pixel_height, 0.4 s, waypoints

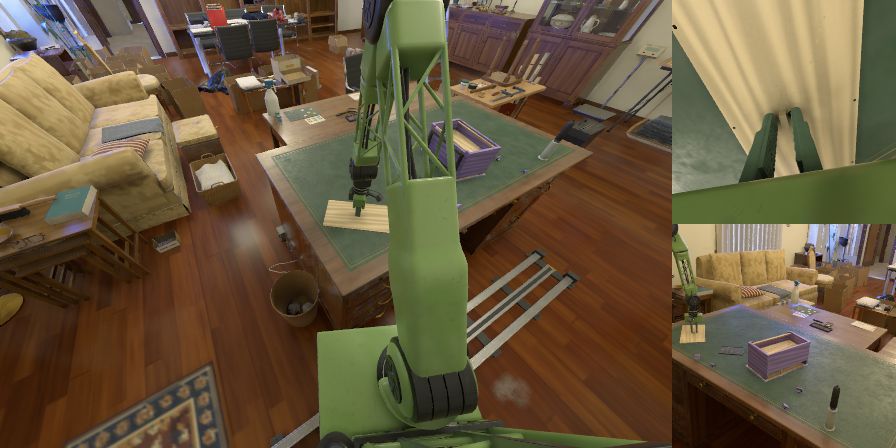R 97 732 671, 0 100 0, -15 0 -99, 19. Base. Head -5 50. Camera 737, 0 77 64, 100 0 0

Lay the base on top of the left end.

R357213003500500500481
